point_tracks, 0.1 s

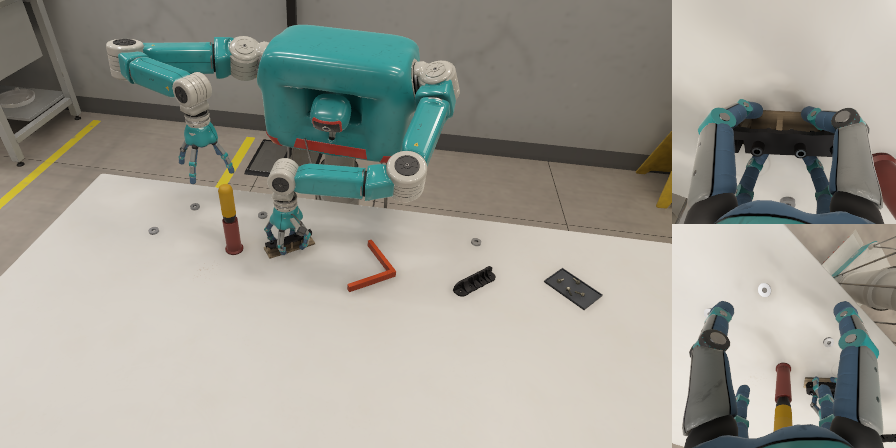R -348 -158 1297, -2 77 64, 96 19 -20, 126, tips 0 -73 123, 72 0 123, 0 72 123, -72 0 123. L -129 50 1297, -2 77 64, -25 62 -74, 53, tips 0 34 122, 39 0 123, 0 -33 122, -36 0 123. Base. Camera 1649, 2 -77 -64
0: (197.9, 123.9, 1.220)
1: (180.7, 159.6, 1.311)
2: (230.3, 168.6, 1.282)
3: (0.000, -0.073, 0.123)
4: (0.072, 0.000, 0.123)
5: (0.000, 0.072, 0.123)
6: (-0.072, 0.000, 0.123)
10: (284.7, 206.4, 1.220)
11: (282.2, 250.7, 1.270)
12: (291.2, 233.2, 1.324)
13: (0.000, 0.034, 0.122)
14: (0.039, 0.000, 0.123)
15: (0.000, -0.033, 0.122)
16: (-0.036, 0.000, 0.123)
base: (0.000, 0.000, 0.000)

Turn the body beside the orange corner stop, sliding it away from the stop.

0: (197.8, 124.0, 1.219)
1: (180.6, 159.7, 1.311)
2: (230.2, 168.8, 1.282)
10: (284.6, 207.3, 1.222)
11: (282.4, 251.9, 1.271)
12: (290.8, 233.6, 1.327)
13: (0.000, 0.035, 0.123)
14: (0.034, 0.000, 0.123)
15: (0.000, -0.034, 0.122)
16: (-0.034, 0.000, 0.123)
